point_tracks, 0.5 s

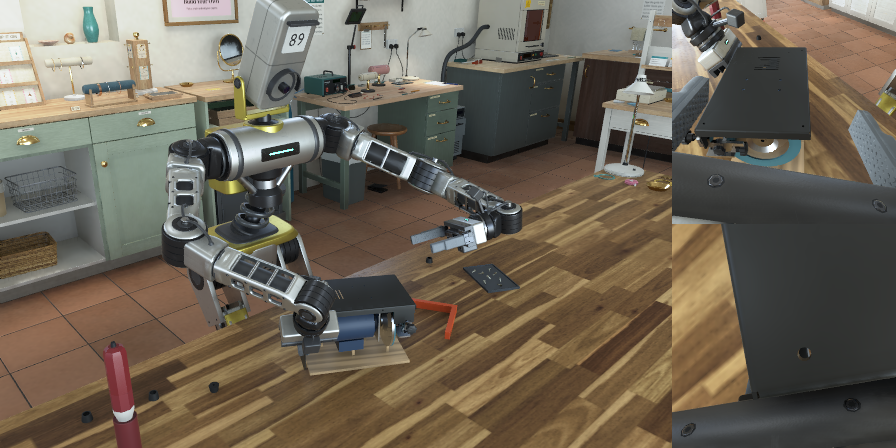R -67 261 1239, -14 58 80, 97 -6 22, 1. L 201 42 1327, -94 27 -19, -23 -12 97, 110. Base. Camera 1531, 0 -93 -38
0: (308.9, 322.2, 1.143)
1: (298.0, 348.5, 1.236)
2: (307.9, 347.4, 1.241)
10: (473.0, 227.6, 1.351)
11: (414.3, 237.7, 1.390)
12: (436.3, 246.6, 1.265)
base: (0.000, 0.000, 0.000)

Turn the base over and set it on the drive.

0: (308.0, 321.7, 1.141)
1: (294.1, 348.1, 1.234)
2: (312.1, 345.8, 1.242)
10: (472.8, 227.3, 1.351)
11: (414.1, 237.5, 1.390)
12: (436.1, 246.3, 1.265)
